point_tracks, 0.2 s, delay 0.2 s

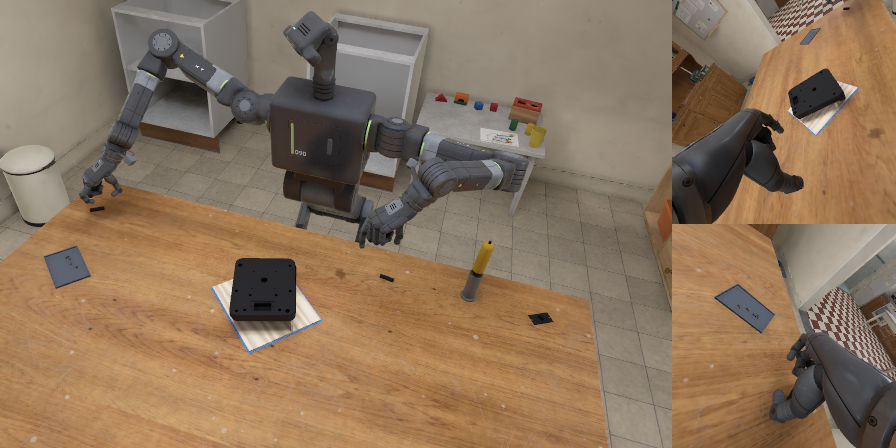R -735 -76 1602, -7 76 64, -79 35 -50, 32, tips 15 14 109, 15 80 110, 6 44 74, -10 40 66, -21 39 60. L 109 45 1259, -8 77 64, 97 -9 24, 52, tips 15 -1 124, 15 -92 125, 7 -44 74, -10 -40 66, -21 -39 59. Base. Camera 1126, 7 -76 -65
0: (93.7, 167.5, 1.525)
1: (111.1, 196.4, 1.615)
2: (94.2, 201.8, 1.589)
3: (0.015, 0.014, 0.109)
4: (0.015, 0.080, 0.110)
5: (0.006, 0.044, 0.074)
6: (-0.010, 0.040, 0.066)
7: (-0.021, 0.039, 0.060)
10: (385.9, 202.6, 1.182)
11: (392.4, 239.4, 1.267)
12: (365.0, 242.4, 1.250)
13: (0.015, -0.001, 0.124)
14: (0.015, -0.092, 0.125)
15: (0.007, -0.044, 0.074)
16: (-0.010, -0.040, 0.066)
17: (-0.021, -0.039, 0.059)
base: (0.000, 0.000, 0.000)

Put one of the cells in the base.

0: (92.1, 164.3, 1.599)
1: (109.3, 193.2, 1.685)
2: (92.2, 196.0, 1.667)
5: (0.007, 0.044, 0.074)
6: (-0.010, 0.040, 0.067)
10: (386.0, 202.7, 1.182)
11: (392.5, 239.4, 1.267)
12: (364.9, 242.5, 1.250)
13: (0.015, 0.000, 0.124)
17: (-0.021, -0.039, 0.060)
